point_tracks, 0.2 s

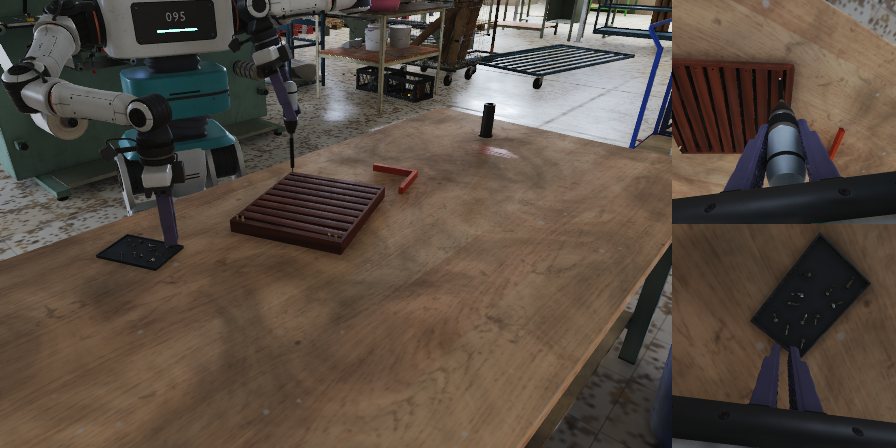R -339 26 1039, 0 88 47, -21 -46 86, 11. L -108 -281 1271, 32 86 40, 18 -47 86, 37. Base. Camera 559, 0 -88 -47
0: (160.9, 182.0, 0.982)
1: (169.6, 239.4, 1.025)
2: (170.8, 232.1, 1.052)
10: (274.4, 64.7, 1.223)
11: (294.8, 108.4, 1.296)
12: (289.1, 114.7, 1.247)
base: (0.000, 0.000, 0.000)

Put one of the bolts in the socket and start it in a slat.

0: (160.8, 181.9, 0.982)
1: (169.6, 239.3, 1.025)
2: (170.7, 232.0, 1.052)
10: (273.9, 64.3, 1.222)
11: (292.6, 110.1, 1.279)
12: (290.5, 112.4, 1.261)
